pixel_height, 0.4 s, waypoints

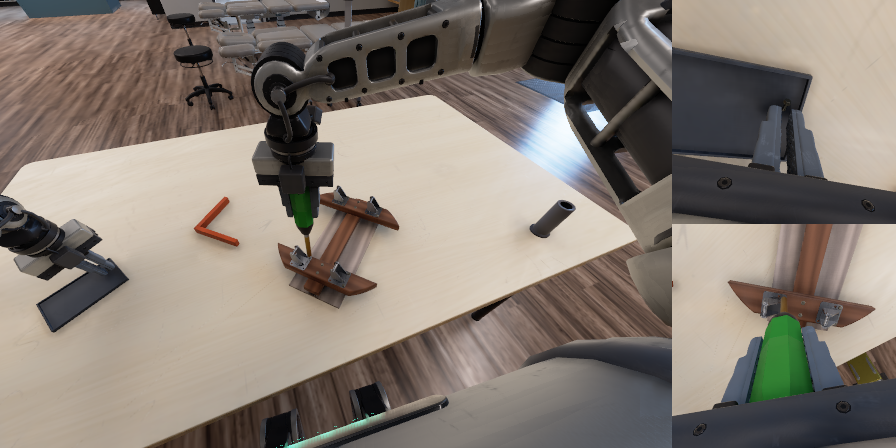R -59 312 295, 0 100 -1, 100 0 -3, 33. L -543 495 281, 8 99 12, 59 -14 80, 7. Base. Head -15 50. Camera 518, 0 77 64, 100 0 0

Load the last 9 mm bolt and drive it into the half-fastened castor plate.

R302209205500500500490 L104268017500500500501 B500500500
